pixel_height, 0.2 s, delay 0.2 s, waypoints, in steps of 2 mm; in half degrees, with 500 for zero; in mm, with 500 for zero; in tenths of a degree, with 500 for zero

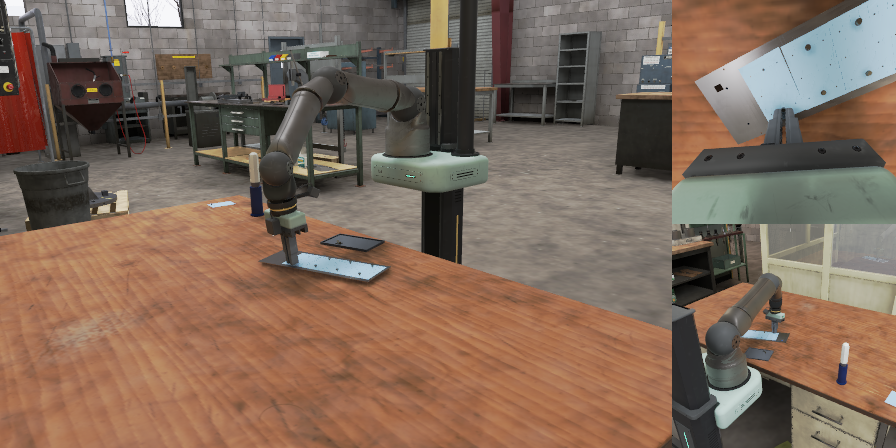R -120 425 1277, 10 99 8, 62 0 -78, 5. Base. Camera 1209, -1 26 97, 100 3 0

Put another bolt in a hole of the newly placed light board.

R290258391500556500500 B500500500
